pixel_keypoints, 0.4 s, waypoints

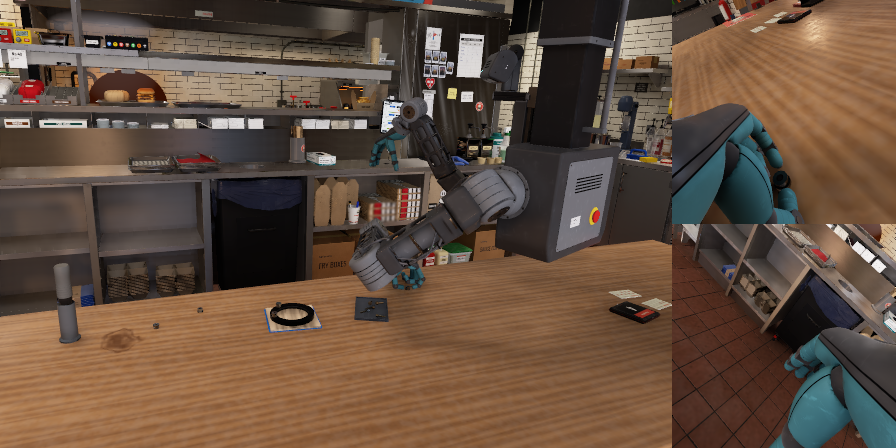R 168 -205 1707, -3 96 27, -64 -22 73, 96, tips 15 -12 123, 21 106 124, 4 106 125, -13 107 122. L 236 218 1597, 3 100 2, -99 4 -14, 14, tips 18 -27 106, 18 -67 107, 6 -44 74, -10 -40 66. Base. Camera 623, 3 -96 -27

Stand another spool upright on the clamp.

L569543500567598500574597500t500495500i501508500m499500500r500500500 B500500500
